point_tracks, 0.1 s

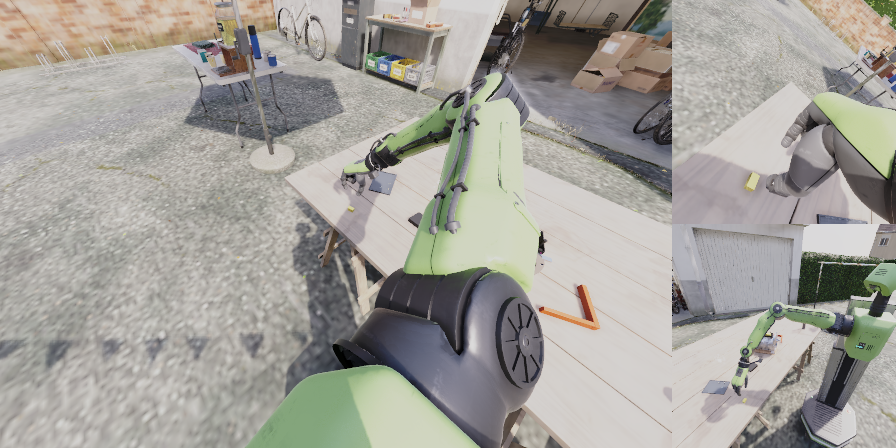R 58 -126 814, -3 63 78, -80 -48 36, 25, tips 15 19 124, 15 75 126, 7 44 74, -10 40 66. Base. Head -48 50. Camera 658, 0 -64 -77
0: (354.1, 160.5, 0.721)
1: (356.2, 191.0, 0.806)
2: (346.1, 185.8, 0.822)
3: (0.015, 0.019, 0.124)
4: (0.015, 0.075, 0.126)
5: (0.007, 0.044, 0.074)
6: (-0.010, 0.040, 0.066)
base: (0.000, 0.000, 0.000)
head: (-0.838, 0.871)

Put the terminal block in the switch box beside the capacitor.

0: (353.4, 166.1, 0.738)
1: (355.5, 195.5, 0.823)
2: (345.5, 190.2, 0.839)
6: (-0.010, 0.040, 0.065)
head: (-0.836, 0.872)
